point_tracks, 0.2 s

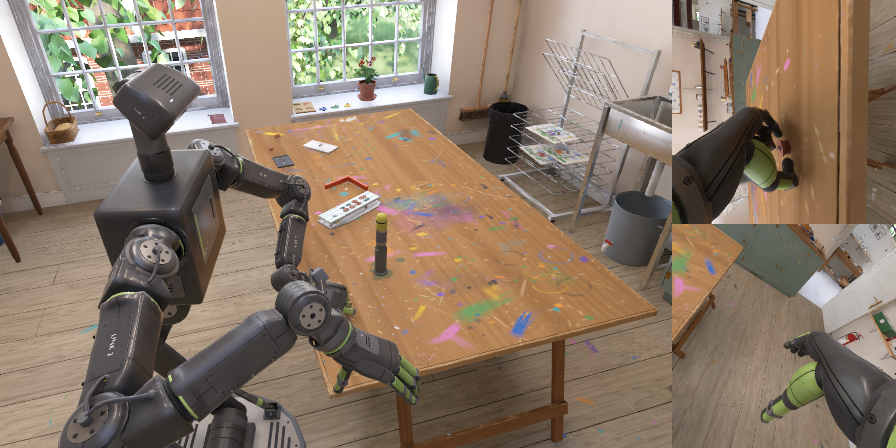R 64 270 790, 3 84 55, 100 -3 -1, 96, tips 15 -12 123, 21 106 124, 4 106 125, -13 107 122, -28 104 102. L 14 248 1405, 30 33 89, -90 -22 39, 22, tips 17 -21 106, 17 -72 107, 7 -43 73, -10 -40 62, -21 -39 57. Base. Camera 980, -3 -84 -55
0: (374.3, 334.1, 0.724)
1: (338.3, 386.0, 0.791)
2: (408.1, 384.2, 0.789)
3: (0.015, -0.012, 0.123)
4: (0.021, 0.106, 0.124)
5: (0.004, 0.106, 0.125)
6: (-0.013, 0.107, 0.122)
7: (-0.028, 0.104, 0.102)
10: (326.6, 299.2, 1.298)
11: (333.3, 304.9, 1.413)
12: (346.0, 308.9, 1.397)
13: (0.017, -0.021, 0.106)
14: (0.017, -0.072, 0.107)
15: (0.007, -0.043, 0.073)
16: (-0.010, -0.040, 0.062)
17: (-0.021, -0.039, 0.057)
base: (0.000, 0.000, 0.000)

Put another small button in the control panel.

0: (374.2, 334.0, 0.724)
1: (338.3, 385.9, 0.791)
2: (408.1, 384.1, 0.789)
10: (330.0, 291.0, 1.304)
11: (333.4, 304.8, 1.411)
12: (346.1, 308.8, 1.395)
15: (0.007, -0.044, 0.074)
16: (-0.010, -0.040, 0.064)
17: (-0.021, -0.039, 0.059)
